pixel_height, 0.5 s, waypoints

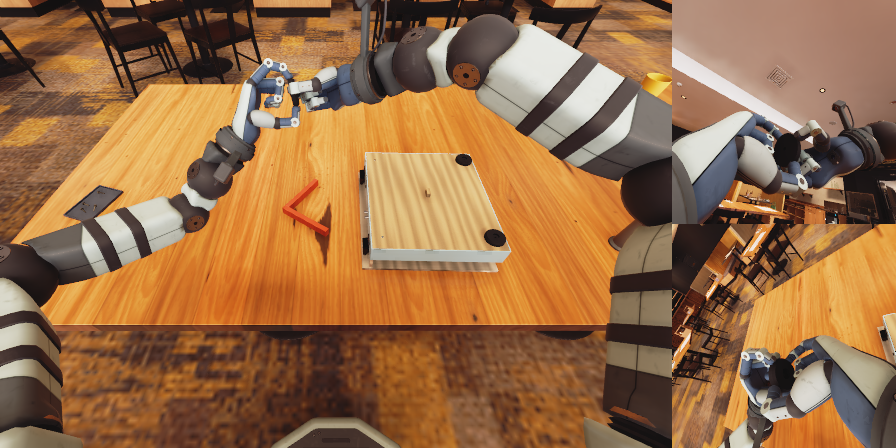R -74 219 442, -98 15 -16, -5 56 83, 23, tips 13 15 90, 14 63 91, 5 37 53, -9 36 47. L -58 218 446, 98 -16 15, 21 79 -57, 23, tips 14 -15 91, 14 -63 91, 5 -38 53, -8 -36 46. Base. Head 0 50. Camera 551, 0 77 64, 100 0 0

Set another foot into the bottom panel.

R287093331500500500485t501504499i501494498m500500500r500499501 L297091332500500500501t501501500i500499500m500500500r500500500 B500500500
